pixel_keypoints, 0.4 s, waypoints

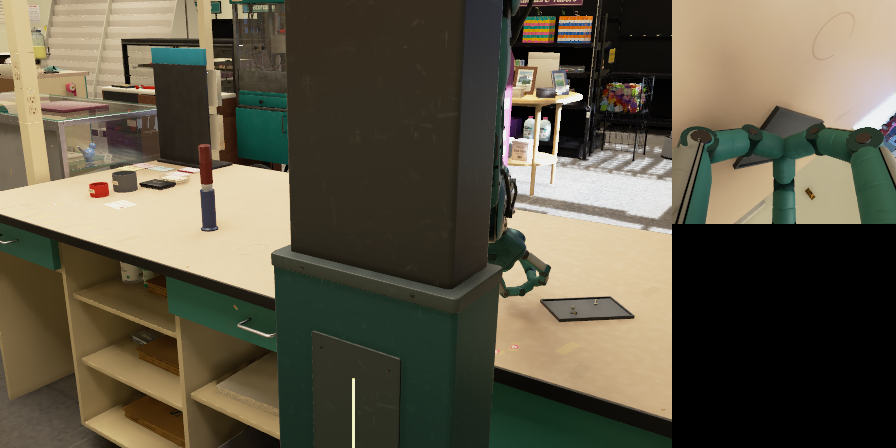R 395 121 1338, 68 64 35, 69 -72 -4, 0, tips 0 -8 136, 6 4 135, -6 4 135. Base. Camera 543, -1 -96 -28

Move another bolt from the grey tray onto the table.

R658534486682596499686584506t500504497i497498497m503499498 B500500500
